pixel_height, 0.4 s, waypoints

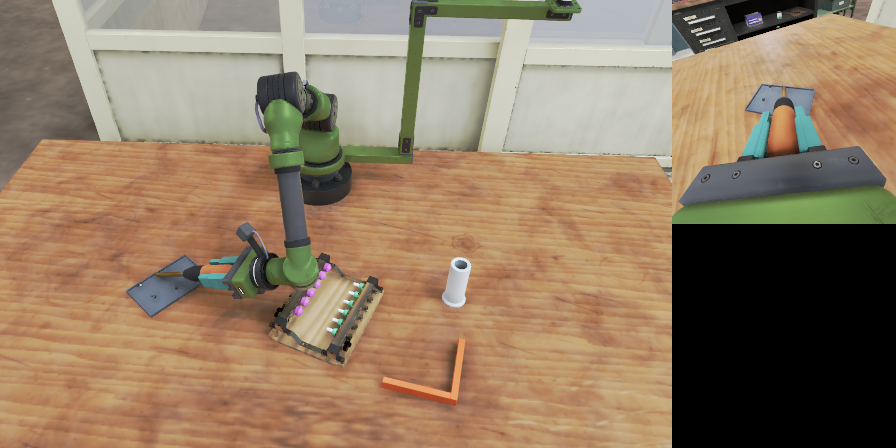R -248 809 739, -85 41 35, 37 -3 93, 32. Camera 884, 0 68 74, 100 0 0

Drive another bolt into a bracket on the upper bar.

R222272088500500500484
